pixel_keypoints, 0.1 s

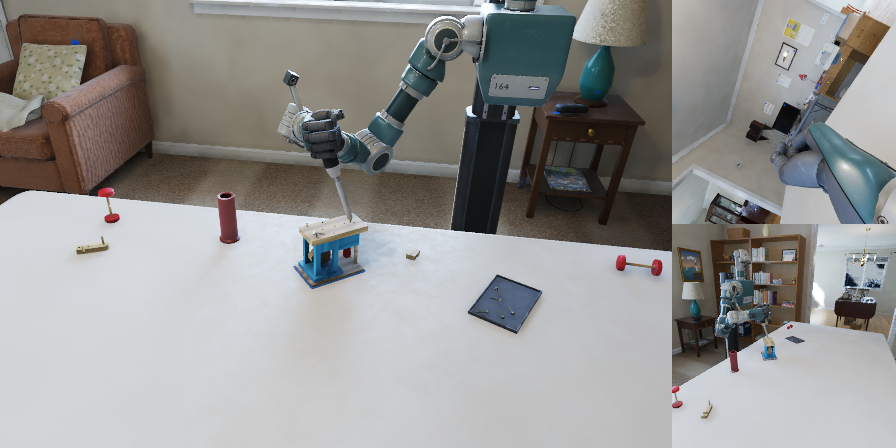R 26 -183 982, 85 2 -53, -48 44 -75, 0, tips 36 66 101, 20 41 65, 5 39 66, -9 33 65, -23 33 65. Base. Camera 662, 1 -86 -51

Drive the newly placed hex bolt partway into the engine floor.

R463358498518351498513355498t498502500i500505491m500505489r499506481l500508480 B500500500
